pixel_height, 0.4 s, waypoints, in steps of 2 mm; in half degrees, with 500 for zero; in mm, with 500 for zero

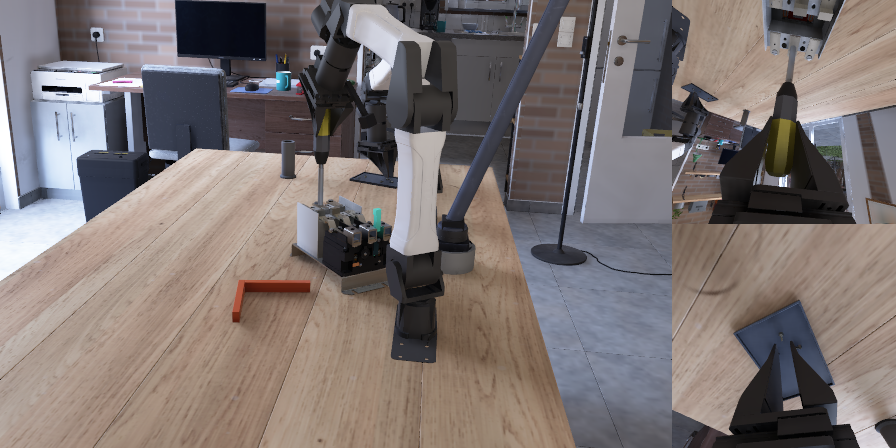R 168 512 1917, 6 100 -6, -69 0 -73, 17. L -14 276 1341, -27 81 51, -89 -1 -46, 30. Camera 1302, 1 33 94, 100 -3 0

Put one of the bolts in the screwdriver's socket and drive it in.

R388172395500500500499 L323130513500500500490
